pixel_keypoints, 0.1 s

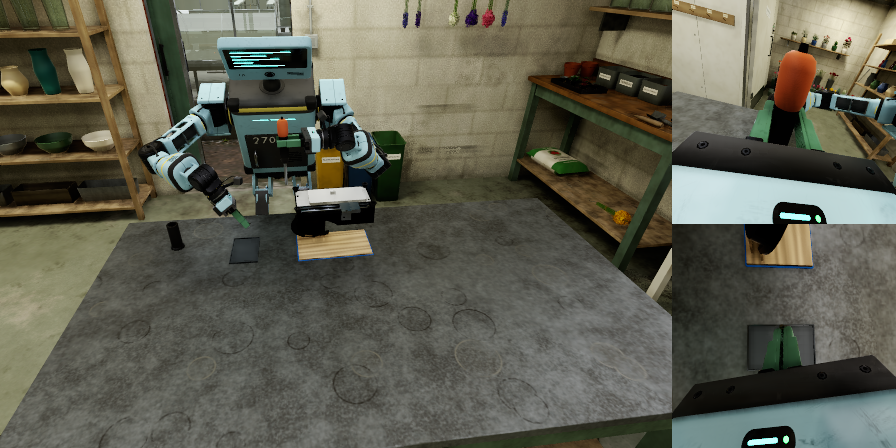R -311 0 1349, 58 72 38, 26 29 -92, 2. L -177 -263 1249, -98 10 -17, -20 -53 83, 29. Base. Camera 1593, 0 -84 -54

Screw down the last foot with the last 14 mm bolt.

R382457498412487488412489495 L469376484430378474430382493 B500500500
